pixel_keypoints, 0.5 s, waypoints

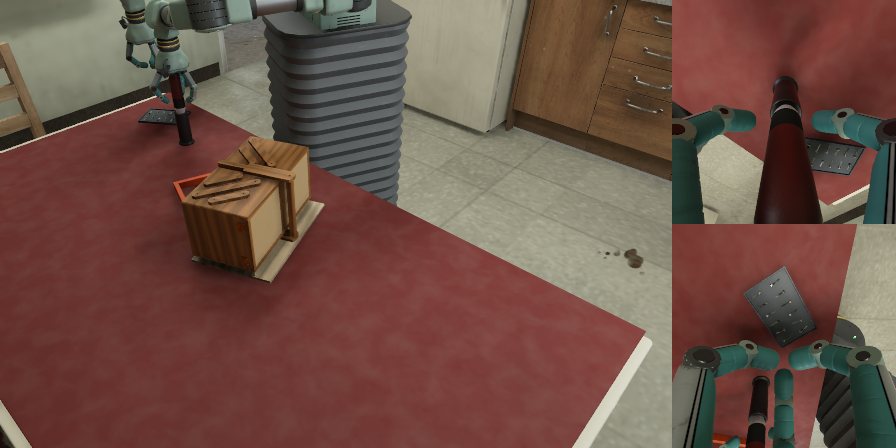R -582 -494 1717, 2 73 69, 94 -25 24, 11, tips 0 -14 132, 12 7 133, -12 7 133. L -464 -371 1616, 1 79 61, -85 32 -41, 57, tips 0 36 138, 32 -18 138, -32 -18 138. Base. Camera 835, -1 -79 -61

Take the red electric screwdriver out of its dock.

R305209500308266499322263501t500500500i500500500m500500500 L336254500332316502355308499t500500500i500500500m500500501 B500500500
